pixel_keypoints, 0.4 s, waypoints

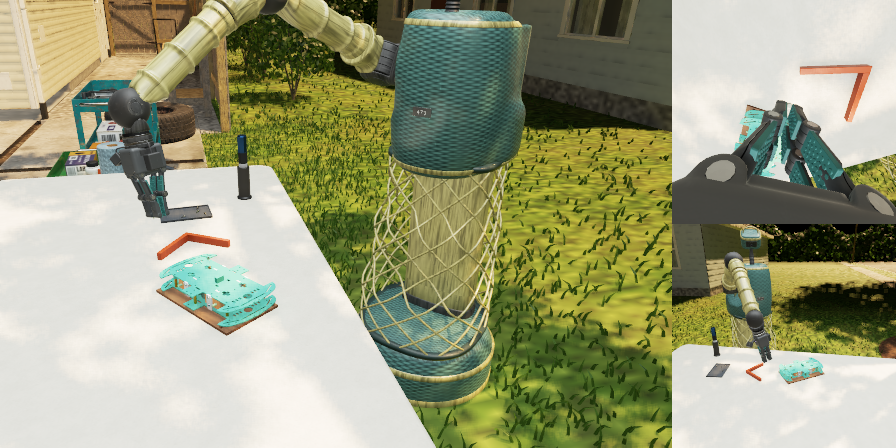R -415 -34 1177, 16 95 27, 59 -31 75, 6. Base. Camera 599, 3 -92 -40

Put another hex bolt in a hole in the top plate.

R339436366339519390347515386 B500500500
